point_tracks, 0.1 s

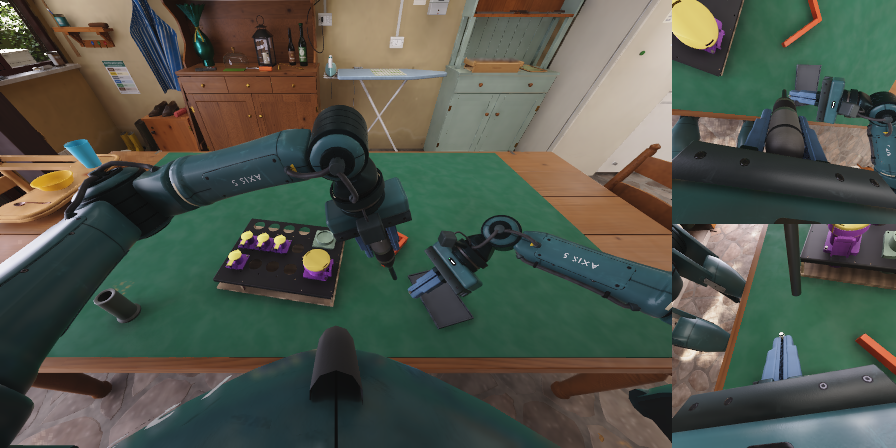R 182 153 510, -67 65 37, -30 -69 66, 2. L 79 38 390, 36 60 72, 93 -30 -22, 35. Base. Head 0 44. Camera 538, 0 -72 -70
0: (460.8, 259.3, 0.466)
1: (417.3, 294.6, 0.503)
2: (412.2, 286.1, 0.517)
10: (361.0, 198.6, 0.304)
11: (396.0, 240.5, 0.384)
12: (365.2, 249.4, 0.396)
base: (0.000, 0.000, 0.000)
head: (0.001, 0.769)

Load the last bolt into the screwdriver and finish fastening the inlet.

0: (459.4, 259.6, 0.467)
1: (414.7, 294.0, 0.501)
2: (410.2, 286.2, 0.515)
10: (366.7, 209.3, 0.299)
11: (400.2, 249.3, 0.378)
12: (374.4, 256.6, 0.390)
